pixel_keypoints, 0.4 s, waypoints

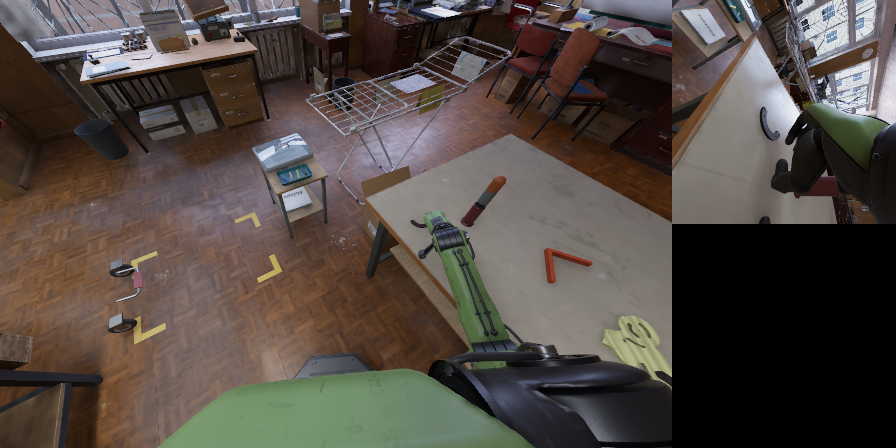R 362 22 809, 50 30 81, -24 -86 46, 15, tips 17 26 107, 17 68 108, 6 44 74, -10 40 66. Base. Head -5 54. Camera 1470, 0 -59 -81

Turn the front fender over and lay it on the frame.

R587489530600503520593489525t500500500i499500500m500500500r500500500 B500500500
